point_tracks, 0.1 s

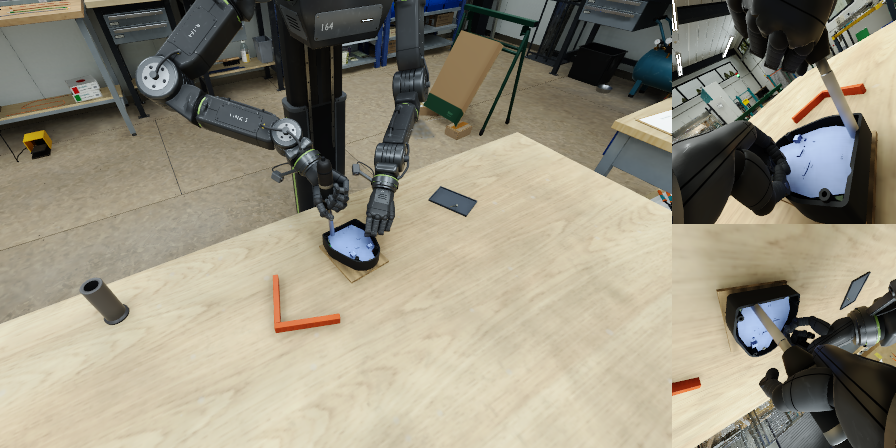R -1 -19 697, 19 83 -53, 81 18 56, 0, tips 38 48 88, 17 32 61, 4 32 60, -9 37 50, -19 33 46. L 76 30 793, -18 89 42, 13 -40 91, 0, tips 11 -41 87, 17 -41 91, 5 -36 62, -8 -34 55, -18 -33 50. Base. Camera 617, -1 -72 -70
0: (324.6, 171.5, 0.760)
1: (330.4, 212.9, 0.691)
2: (338.1, 214.7, 0.702)
3: (0.038, 0.048, 0.088)
4: (0.017, 0.032, 0.061)
5: (0.004, 0.032, 0.060)
6: (-0.009, 0.037, 0.050)
7: (-0.019, 0.033, 0.046)
10: (378.6, 188.8, 0.743)
11: (366.8, 233.6, 0.802)
12: (366.4, 237.2, 0.784)
13: (0.011, -0.041, 0.087)
14: (0.017, -0.041, 0.091)
15: (0.005, -0.036, 0.062)
16: (-0.008, -0.034, 0.055)
17: (-0.018, -0.033, 0.050)
base: (0.000, 0.000, 0.000)

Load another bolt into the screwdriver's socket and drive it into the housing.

0: (326.2, 171.1, 0.760)
1: (331.8, 213.1, 0.692)
2: (339.5, 214.8, 0.703)
3: (0.029, 0.061, 0.082)
4: (0.016, 0.036, 0.042)
5: (0.005, 0.037, 0.042)
6: (0.001, 0.024, 0.043)
7: (-0.013, 0.027, 0.049)
10: (378.4, 189.1, 0.744)
11: (366.6, 233.8, 0.803)
12: (366.3, 237.5, 0.785)
13: (0.015, -0.037, 0.090)
17: (-0.018, -0.033, 0.049)
